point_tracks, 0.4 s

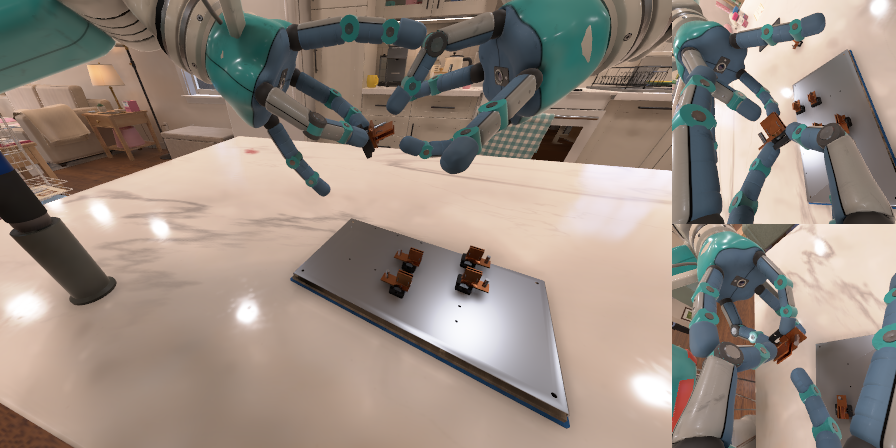R 65 -92 203, -88 35 32, 47 70 54, 22, tips 0 -18 123, 96 0 108, 0 18 124, -93 0 112. L 19 -88 209, 88 44 21, -16 67 -73, 13, tips 0 12 123, 77 0 122, 0 -15 123, -76 0 122. Base. Camera 256, 0 -83 -56
0: (566.8, 41.6, 0.165)
1: (399.0, 98.7, 0.192)
2: (413.0, 142.7, 0.215)
3: (0.000, -0.018, 0.123)
4: (0.096, 0.000, 0.108)
5: (0.000, 0.018, 0.124)
6: (-0.093, 0.000, 0.112)
10: (230.0, 52.9, 0.184)
11: (353.3, 135.9, 0.197)
12: (356.7, 123.1, 0.221)
13: (0.000, 0.012, 0.123)
14: (0.077, 0.000, 0.122)
15: (0.000, -0.015, 0.123)
16: (-0.076, 0.000, 0.122)
base: (0.000, 0.000, 0.000)

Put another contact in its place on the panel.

0: (543.5, 54.6, 0.170)
1: (383.4, 107.3, 0.197)
2: (398.6, 149.9, 0.220)
4: (0.097, 0.000, 0.109)
5: (0.000, 0.018, 0.123)
6: (-0.096, 0.000, 0.108)
10: (230.2, 53.4, 0.184)
11: (354.2, 133.4, 0.202)
12: (356.2, 125.6, 0.216)
13: (0.000, -0.004, 0.114)
14: (0.076, 0.000, 0.122)
15: (0.000, 0.009, 0.109)
